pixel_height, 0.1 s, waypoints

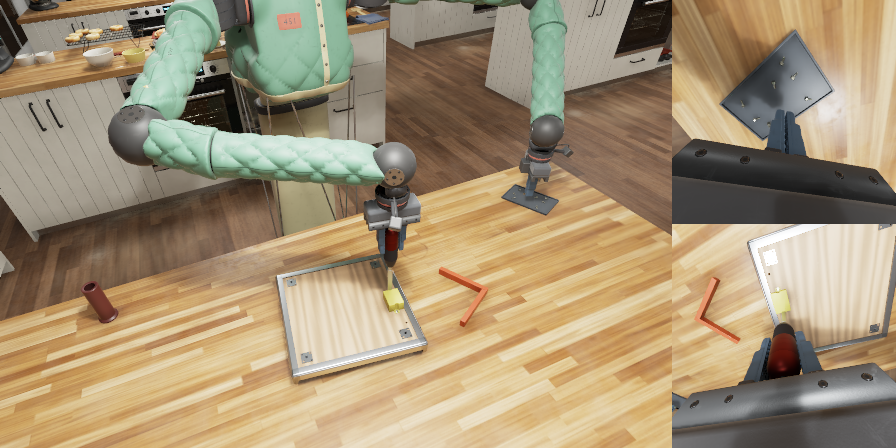R 81 623 677, 0 100 1, -98 0 -20, 32. L 558 777 1061, 0 100 0, -13 0 -99, 2. Base. Camera 821, -4 63 77, 100 7 0

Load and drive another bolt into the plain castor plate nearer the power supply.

R390244199499500499468 L528191044500500500498 B500500500
